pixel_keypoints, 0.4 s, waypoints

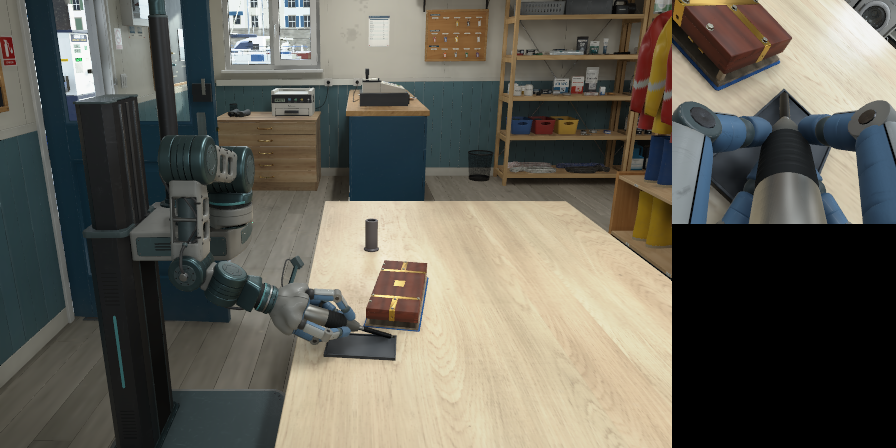R 13 215 1222, 90 36 25, 7 44 -90, 23, tips 0 -26 155, 28 0 156, 0 16 156, -15 0 156. Base. Camera 1374, -1 -95 -30

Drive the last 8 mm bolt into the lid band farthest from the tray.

R455621501507642496505658511t499527485i459493472m497468477r535490474 B500500500
